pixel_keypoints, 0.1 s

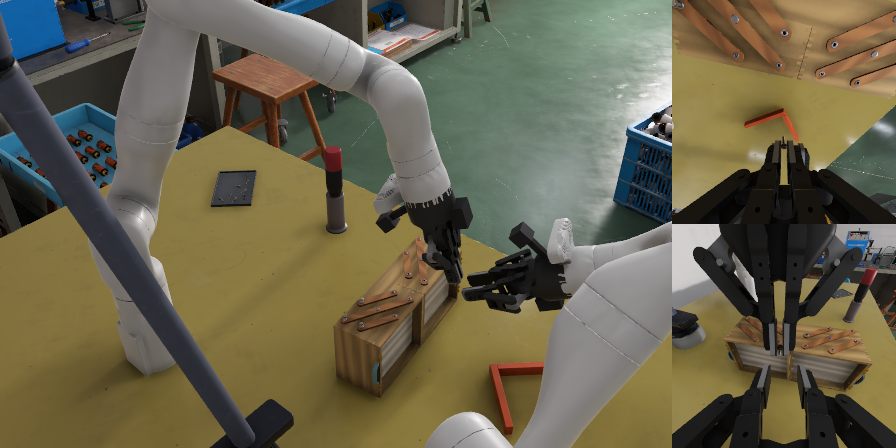R 231 99 1127, -81 18 56, 38 -57 73, 30. L 185 70 1122, 34 82 45, 38 -56 73, 6. Camera 945, -4 -80 -60

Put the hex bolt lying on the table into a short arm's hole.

R723579498646609498653579498 L569478495594564495590577498
